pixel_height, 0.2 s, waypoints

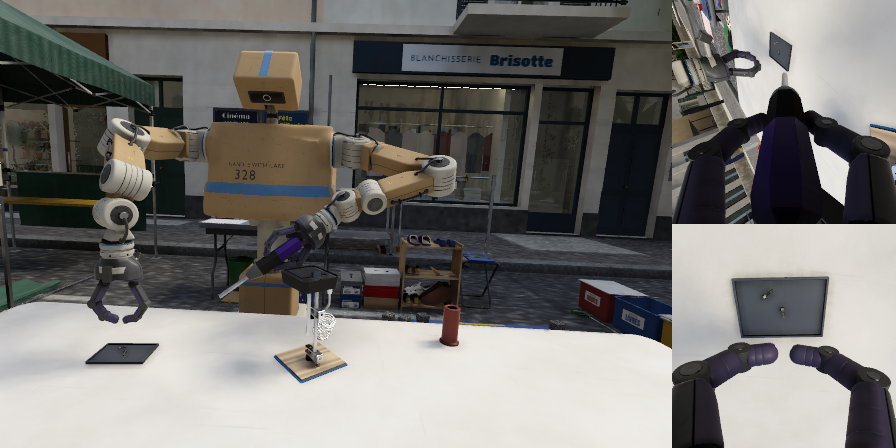R -444 330 683, 0 100 0, 100 0 1, 9, tips 0 -13 130, 0 12 130. L -145 208 809, -75 55 -38, 52 84 18, 27, tips 0 23 146, 0 -20 145. Base. Camera 409, 1 14 99, 100 -4 0

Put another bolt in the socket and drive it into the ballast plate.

R120323078500500499500t500500500i500500501 L271267169496498516485t500474490i500536480 B500500500
